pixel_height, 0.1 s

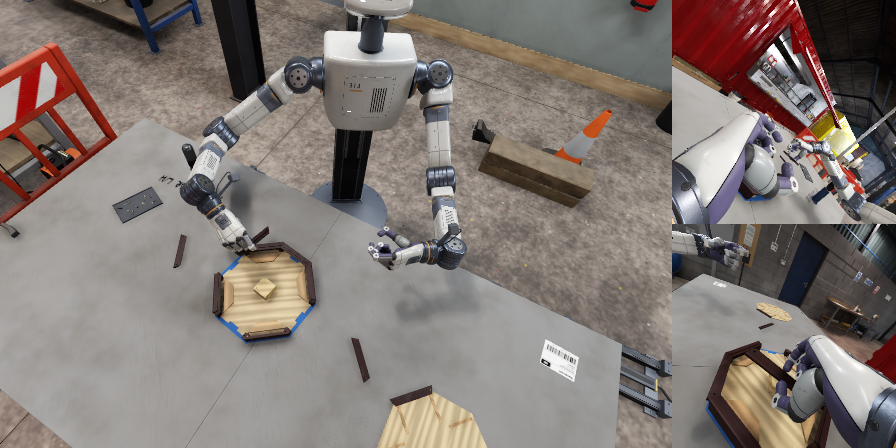R -208 908 498, 41 90 -12, 50 -34 -80, 7, tips 18 31 107, 18 61 108, 6 45 63, -10 43 56, -22 42 51. L 136 780 461, -83 0 55, 54 17 82, 20, tips 16 -23 106, 17 -72 107, 6 -44 74, -10 -40 66, -21 -39 60. Base. Camera 1048, 4 84 54, 100 -5 0

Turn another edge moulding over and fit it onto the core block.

R241249113495486516493t500503498i502493497m500500500r500500500l500500500 L371237267500500500501t500500500i500500500m500500500r500500500l500500500 B500500500
